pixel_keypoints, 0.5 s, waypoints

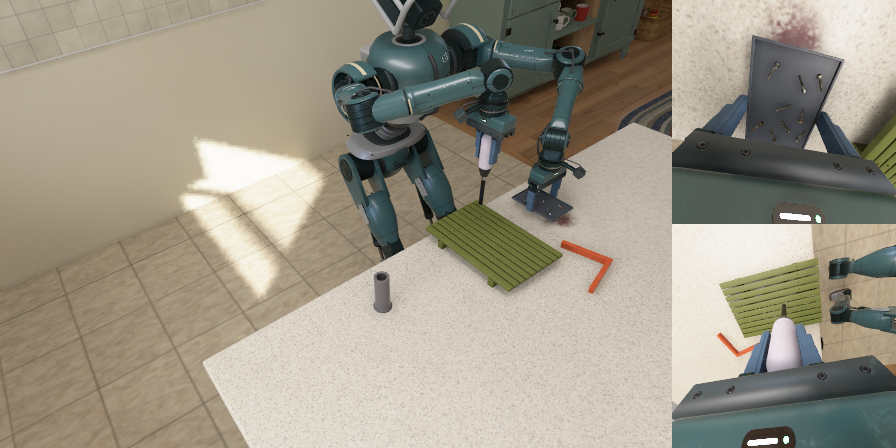R 372 -169 1265, 8 77 64, -56 -49 67, 33. L 619 -72 1536, 8 77 64, -83 41 -39, 96. Base. Camera 1010, -9 -77 -64

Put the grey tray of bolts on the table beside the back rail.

R654330500651398509645393491 L710416503691476504714456502
